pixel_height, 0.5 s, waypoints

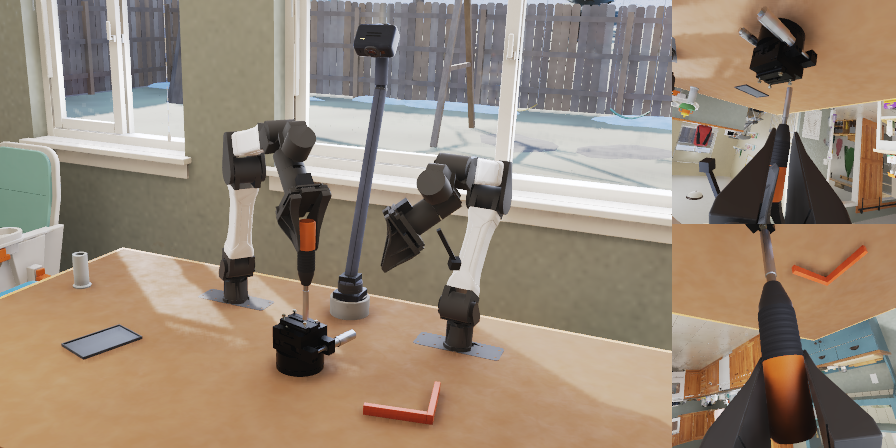R -50 446 1369, 31 70 -64, 90 0 44, 36. L 115 492 1388, -80 60 -2, 3 0 -100, 17. Camera 728, 1 28 96, 100 -2 0

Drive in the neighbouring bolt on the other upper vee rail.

R305248274500499500490 L386265235500500499500
